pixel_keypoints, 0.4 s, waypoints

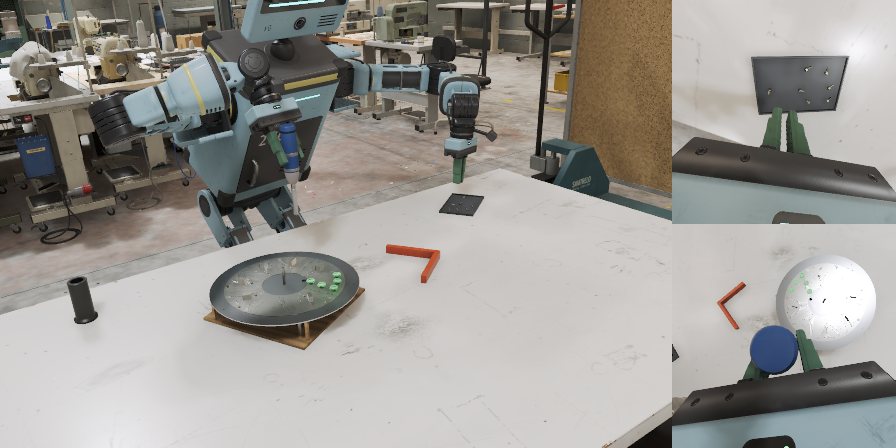R -98 -146 1299, 39 92 -1, -74 31 -60, 34. L 353 -131 1728, -1 95 32, -62 24 -75, 9. Base. Camera 645, -6 -92 -39

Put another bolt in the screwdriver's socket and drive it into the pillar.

R397343469422420461414424476 L625387512621449514626442518 B500500500
